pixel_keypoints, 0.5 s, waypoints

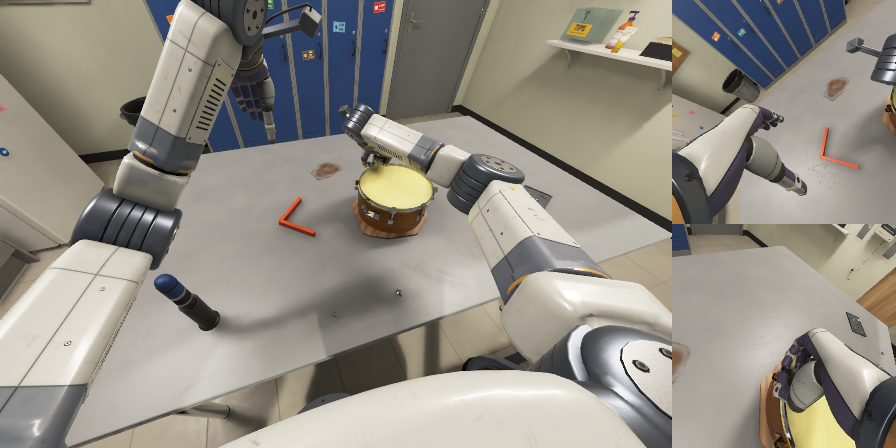R 123 -202 778, -10 54 84, 86 -37 35, 1, tips 18 33 107, 19 56 108, 6 43 68, -9 41 61, -21 41 55. L -143 -209 474, 0 68 74, 30 70 -65, 96, tips 15 12 123, 21 -106 124, 4 -106 125, -13 -107 122, -28 -104 102. Base. Head -17 48. Camera 556, 0 -67 -74

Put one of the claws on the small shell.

R545371504533414506536414502t500502499i501496498m500500500r500500500l500500500
